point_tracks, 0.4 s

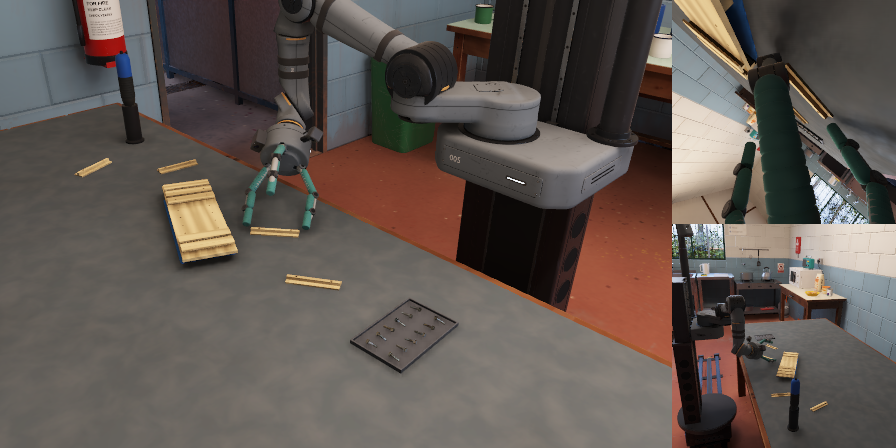R -118 -17 1188, -9 81 -58, 3 59 81, 120. Base. Camera 612, 1 -87 -49
0: (281.8, 166.4, 1.258)
1: (269.2, 190.8, 1.131)
2: (276.9, 234.8, 1.244)
base: (0.000, 0.000, 0.000)

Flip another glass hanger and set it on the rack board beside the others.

0: (281.6, 169.2, 1.256)
1: (268.2, 193.8, 1.129)
2: (276.3, 237.7, 1.242)
